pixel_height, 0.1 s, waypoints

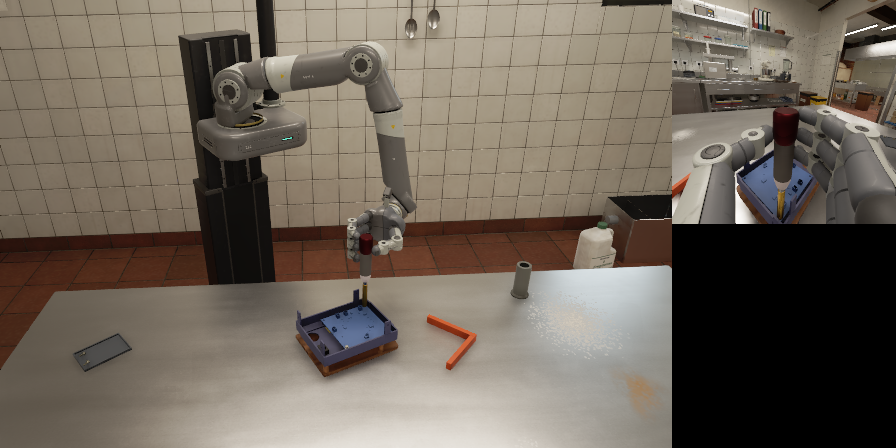R 66 670 1141, -37 -2 -93, -93 -1 37, 27, tips 0 -25 175, 30 26 178, 0 26 178, -30 24 177. Base. Camera 883, -1 47 88, 100 2 0

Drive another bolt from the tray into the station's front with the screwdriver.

R367247209500500501485t500528488i500485495m500484495r500485495
